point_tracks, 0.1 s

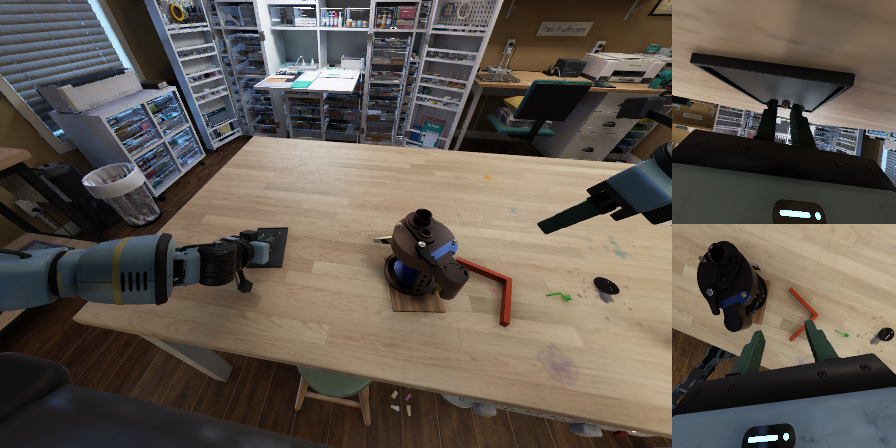R 357 -8 352, -16 42 89, 91 -30 30, 56. L -203 48 654, 18 -15 97, -98 -15 15, 19. Base. Head 10 45. Camera 515, 0 -71 -70
0: (678.4, 169.3, 0.245)
1: (547.1, 225.2, 0.341)
2: (576.1, 211.1, 0.364)
10: (241.6, 250.7, 0.537)
11: (259.4, 238.5, 0.657)
12: (271.7, 240.6, 0.651)
base: (0.000, 0.000, 0.000)
head: (0.171, 0.781)

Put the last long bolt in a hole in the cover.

0: (678.8, 169.3, 0.245)
1: (547.3, 225.3, 0.341)
2: (576.3, 211.1, 0.364)
10: (241.5, 250.7, 0.537)
11: (262.3, 239.0, 0.655)
12: (268.7, 240.1, 0.652)
